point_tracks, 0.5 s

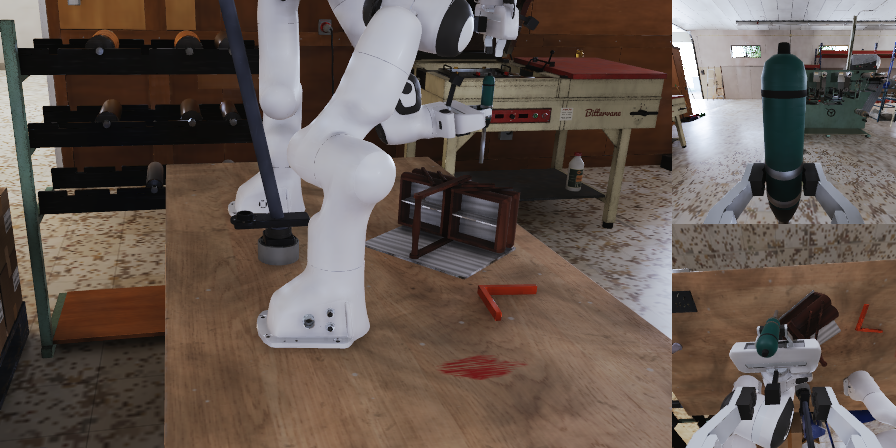R 395 -436 1764, -2 94 35, 17 34 -92, 48. L 383 -297 1839, 96 -22 16, 22 34 -91, 31. Camera 674, 3 -94 -34
0: (497.2, -1.0, 1.723)
1: (487.5, 47.6, 1.796)
2: (497.7, 50.8, 1.733)
10: (438.5, 118.1, 1.820)
11: (485.8, 111.2, 1.815)
12: (477.8, 107.5, 1.862)

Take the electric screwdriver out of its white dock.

0: (494.0, 4.0, 1.752)
1: (483.9, 51.7, 1.825)
2: (495.1, 55.0, 1.763)
10: (439.1, 117.6, 1.821)
11: (483.9, 109.7, 1.831)
12: (480.8, 108.2, 1.849)
